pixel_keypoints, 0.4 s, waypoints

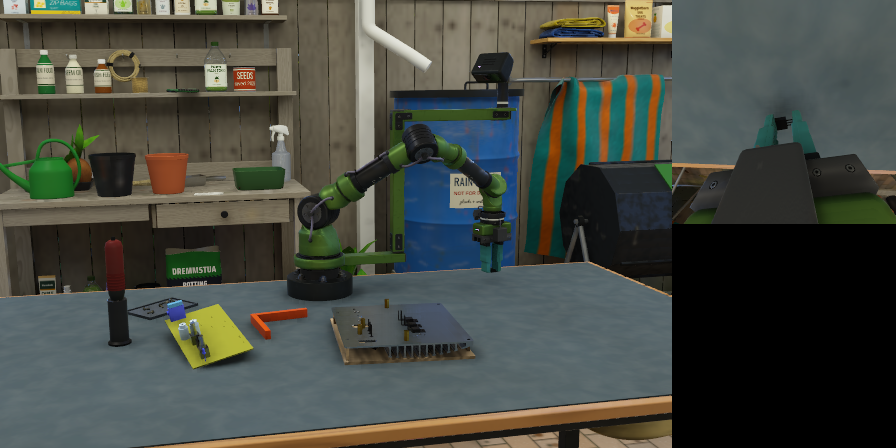R 422 117 2043, 2 98 17, -90 9 -42, 24. Camera 510, -1 -98 -17

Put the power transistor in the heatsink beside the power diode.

R661464457666531456654533458
